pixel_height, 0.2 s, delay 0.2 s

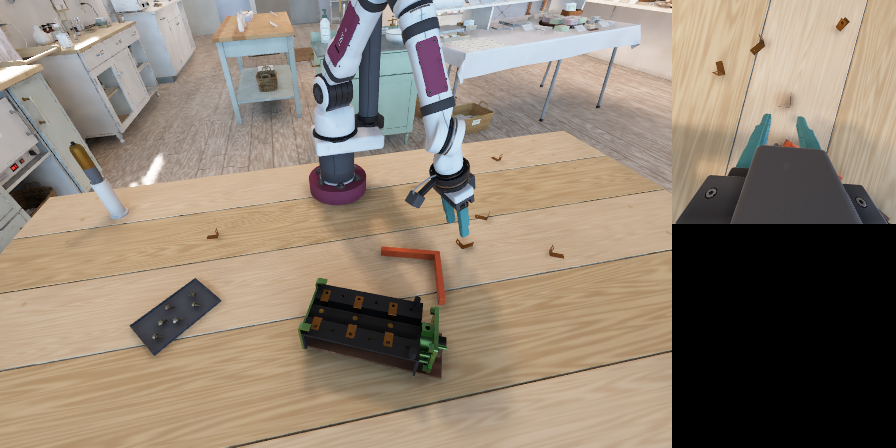R 248 461 503, 33 94 13, 34 1 -94, 37. Camera 539, -3 66 75, 100 4 0

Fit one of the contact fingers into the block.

R454228065505500482500
